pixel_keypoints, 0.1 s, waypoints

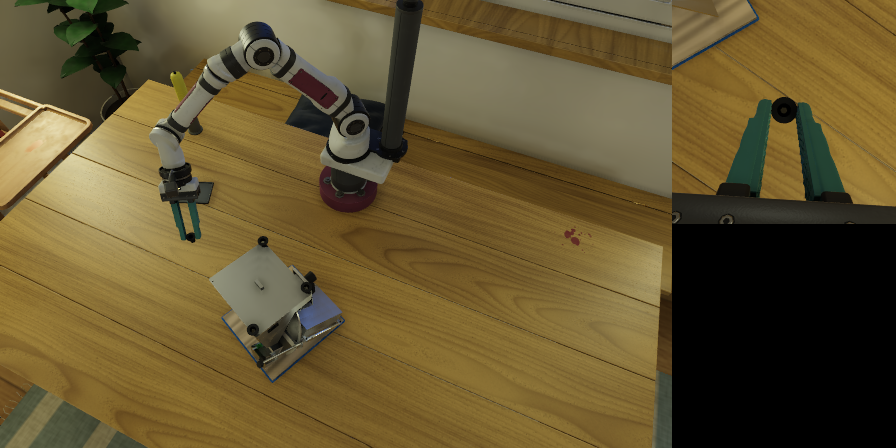R -349 24 1081, 5 88 47, -100 9 -5, 23. Camera 1054, -1 -56 -83

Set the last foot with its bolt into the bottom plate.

R344457438361528440352530441
